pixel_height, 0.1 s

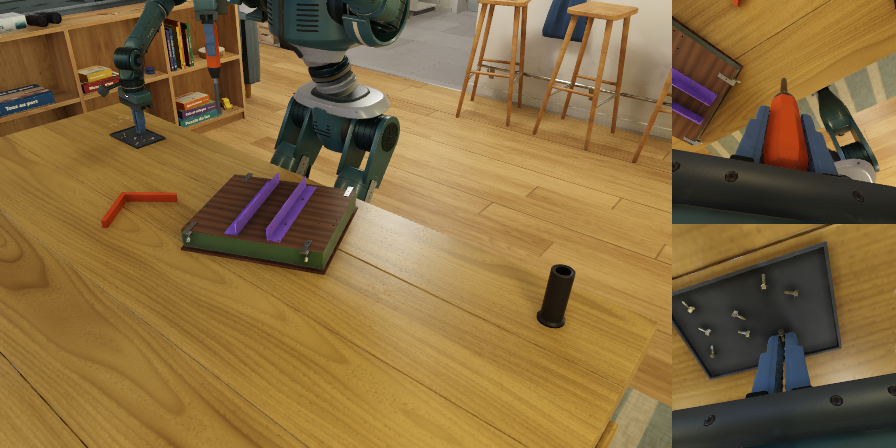R -586 646 1595, 0 100 0, -72 0 69, 5. L -289 340 1332, 0 100 0, -13 0 99, 30. Base. Camera 661, 0 52 85, 100 0 0

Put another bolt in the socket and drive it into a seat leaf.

R140128015500500500499 L211047322500500500471 B500500500
